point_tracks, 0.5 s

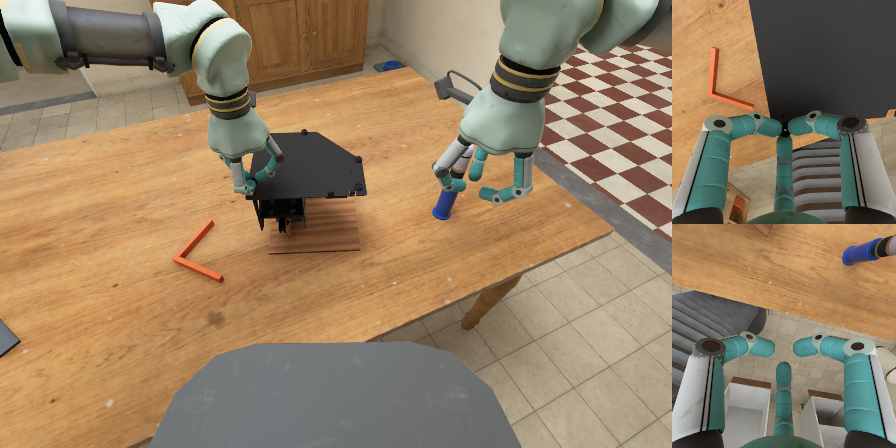R 197 -52 458, 0 63 77, 99 -11 9, 24, tips 0 -20 132, 17 10 132, -18 10 133. L -152 -74 579, 1 64 77, 89 -36 29, 9, tips 0 14 131, 10 -6 130, -11 -6 131. Base. Camera 624, 0 -63 -77
0: (504.9, 112.5, 0.365)
1: (456.1, 188.8, 0.456)
2: (484.8, 185.8, 0.460)
3: (0.000, -0.020, 0.132)
4: (0.017, 0.010, 0.132)
5: (-0.018, 0.010, 0.133)
10: (235.5, 125.3, 0.487)
11: (259.6, 180.0, 0.583)
12: (244.2, 185.2, 0.575)
13: (0.000, 0.014, 0.131)
14: (0.010, -0.006, 0.130)
15: (-0.011, -0.006, 0.131)
base: (0.000, 0.000, 0.000)

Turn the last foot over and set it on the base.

0: (504.8, 112.5, 0.365)
1: (456.2, 188.8, 0.456)
2: (484.7, 185.8, 0.460)
4: (0.018, 0.010, 0.132)
5: (-0.017, 0.010, 0.133)
10: (237.1, 133.1, 0.496)
11: (258.1, 186.4, 0.592)
12: (247.8, 189.9, 0.586)
13: (0.000, 0.010, 0.129)
14: (0.007, -0.004, 0.129)
15: (-0.006, -0.003, 0.128)
